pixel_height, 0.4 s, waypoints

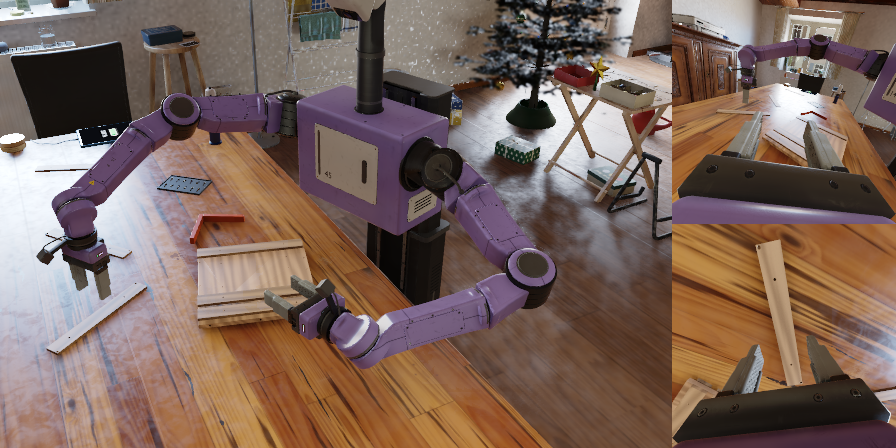R -558 900 1205, 0 100 -1, -88 0 48, 62. L -104 770 1019, -72 -1 69, 69 0 72, 58. Base. Camera 987, 0 52 86, 100 0 0

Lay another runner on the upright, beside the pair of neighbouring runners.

R106297042500501500496 L282290217 B500500500
